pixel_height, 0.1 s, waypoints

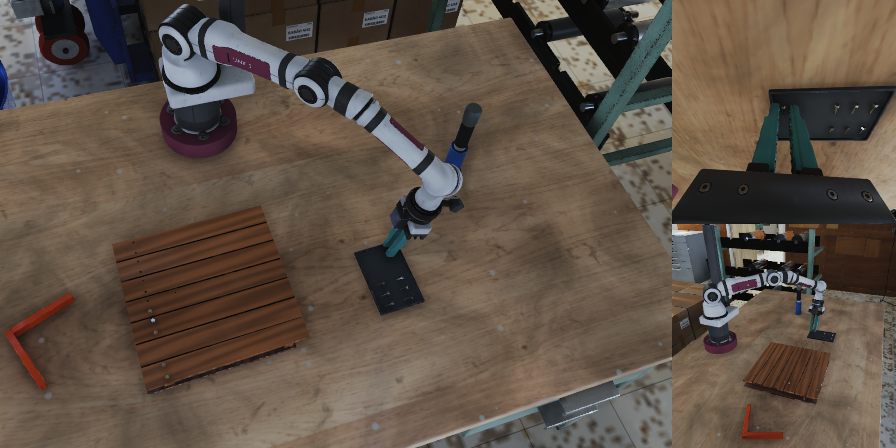R 213 1189 684, -24 97 -4, 21 2 -98, 12. Camera 1210, 7 85 52, 100 -8 0

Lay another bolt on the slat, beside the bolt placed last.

R390249017498518499499
